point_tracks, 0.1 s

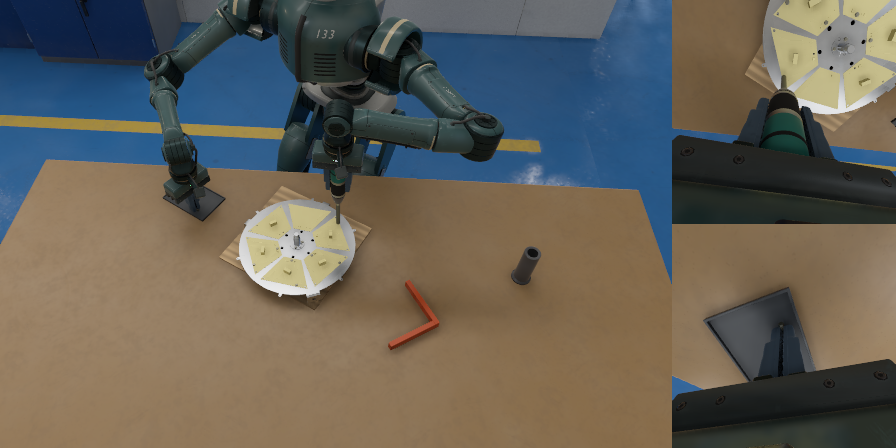R -387 -49 1494, -1 61 79, -65 60 -47, 2. L 5 -93 1303, 0 61 80, -99 -12 10, 36. Base. Camera 1173, 0 -61 -80
0: (184.1, 175.0, 1.399)
1: (196.4, 202.5, 1.499)
2: (190.2, 207.2, 1.489)
10: (337.2, 147.8, 1.207)
11: (325.6, 182.5, 1.305)
12: (348.7, 185.2, 1.300)
base: (0.000, 0.000, 0.000)

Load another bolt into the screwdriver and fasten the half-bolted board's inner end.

0: (184.1, 175.2, 1.400)
1: (196.0, 202.9, 1.500)
2: (190.4, 207.1, 1.490)
10: (337.2, 149.2, 1.210)
11: (328.3, 184.0, 1.308)
12: (345.9, 186.0, 1.304)
